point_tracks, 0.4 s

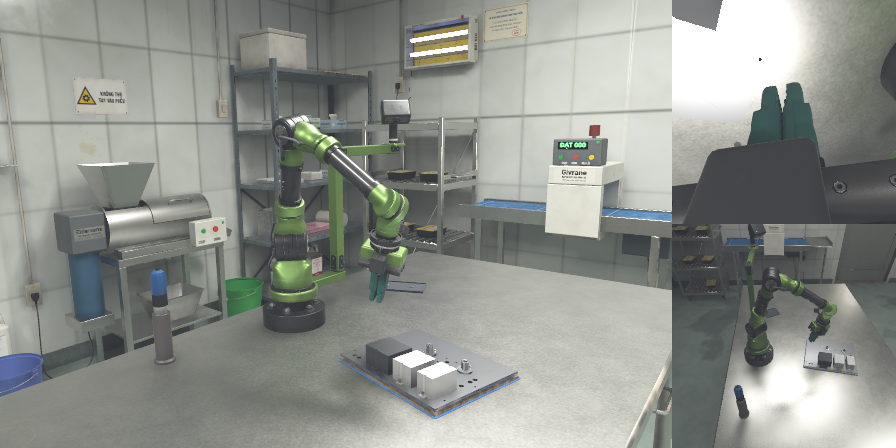R 93 159 1136, -10 90 42, -93 -24 30, 6. Camera 1259, -2 -98 -18
0: (383.4, 246.6, 1.086)
1: (381.6, 295.2, 1.132)
2: (370.6, 292.0, 1.140)

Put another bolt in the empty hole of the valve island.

0: (359.6, 276.6, 1.009)
1: (374.5, 321.3, 1.066)
2: (366.8, 318.5, 1.078)
